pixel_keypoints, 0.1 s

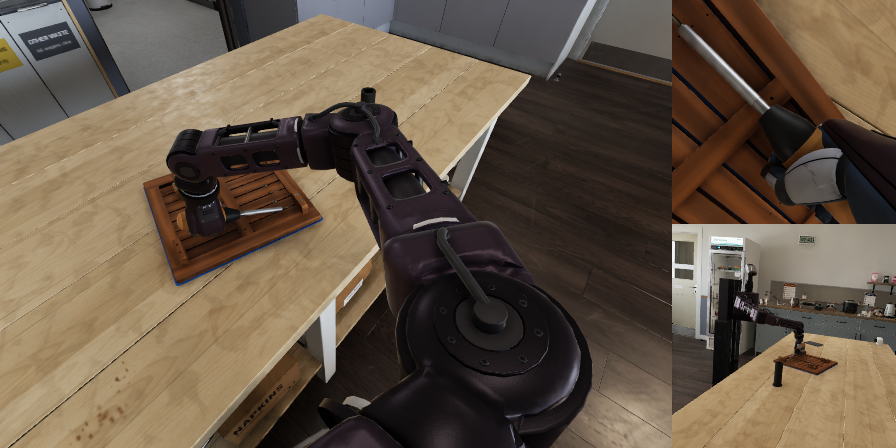R -265 -11 666, -50 3 86, 31 94 14, 0, tips 30 51 87, 17 31 69, 5 25 65, -7 21 62, -18 22 63. Base. Head -51 50. Camera 1297, 0 -64 -77

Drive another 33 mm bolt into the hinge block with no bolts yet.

R385485504372483503375497503t498510494i500505474m500514482r499514481l498512473 B500500500
